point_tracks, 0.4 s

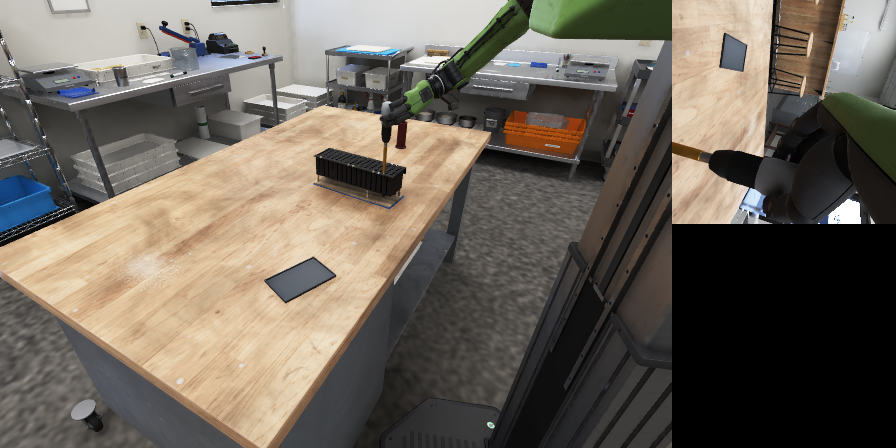R 146 -301 1063, -81 25 52, -34 52 -78, 27, tips 15 25 124, 24 68 125, 6 66 125, -11 43 56. Base. Camera 606, 0 -84 -54
0: (425.8, 99.4, 1.000)
1: (388.2, 115.0, 1.082)
2: (384.3, 119.9, 1.045)
3: (0.015, 0.025, 0.124)
4: (0.024, 0.068, 0.125)
5: (0.006, 0.066, 0.125)
6: (-0.011, 0.043, 0.056)
base: (0.000, 0.000, 0.000)

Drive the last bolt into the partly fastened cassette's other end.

0: (425.6, 101.0, 1.002)
1: (387.8, 116.9, 1.079)
2: (384.9, 120.3, 1.054)
3: (0.015, 0.043, 0.119)
4: (0.022, 0.058, 0.123)
5: (0.006, 0.058, 0.123)
